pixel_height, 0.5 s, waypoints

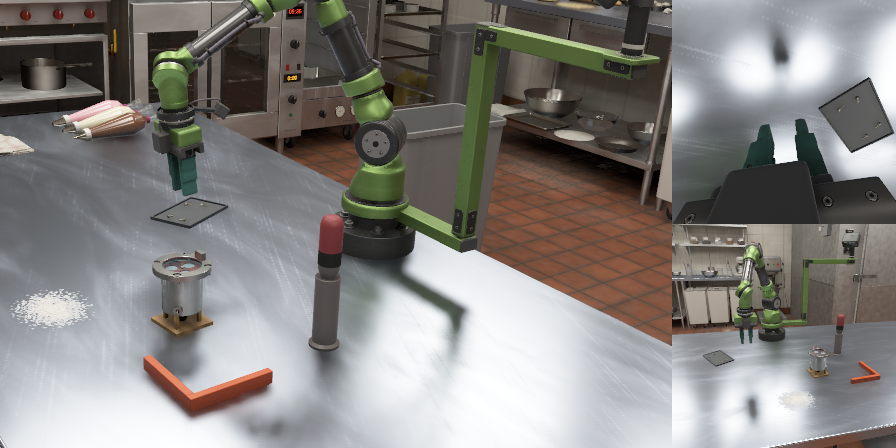R -252 539 1551, 10 99 8, -63 0 78, 26. Camera 657, 2 36 93, 100 -6 0

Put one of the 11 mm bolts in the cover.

R185192078501575497500
